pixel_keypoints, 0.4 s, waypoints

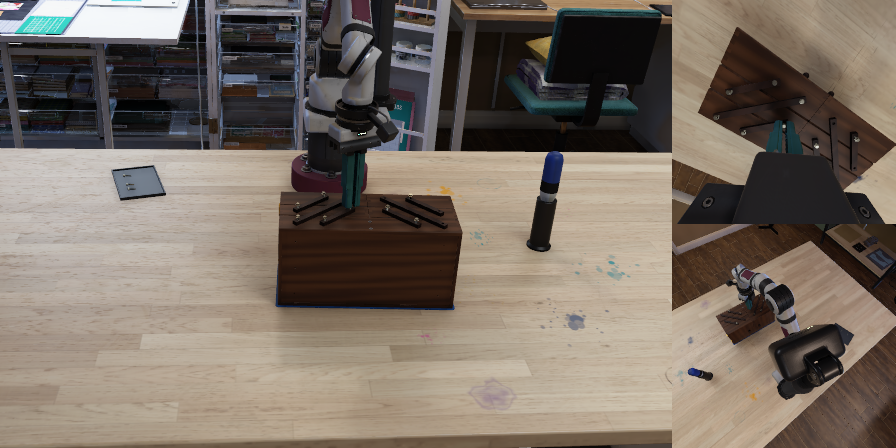R 26 -42 1400, -5 88 48, 86 -21 47, 4. Camera 808, 4 -88 -48

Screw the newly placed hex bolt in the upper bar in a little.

R518366501508463505520464496
